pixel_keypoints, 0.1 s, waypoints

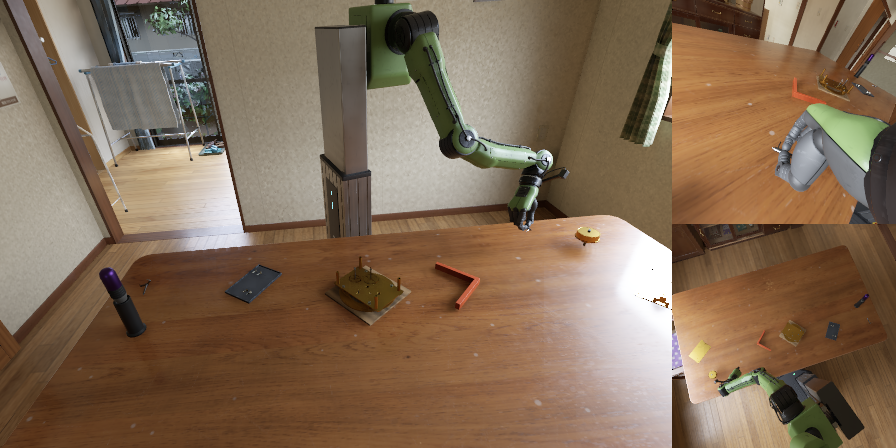R 605 18 1125, 18 93 32, -80 33 -51, 0, tips 18 39 106, 19 55 107, 7 45 63, -10 43 56. Base. Camera 1440, -6 -86 -51

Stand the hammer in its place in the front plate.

R690427471692481474689484473t500504498i501494497m500499501r500500500 B500500500
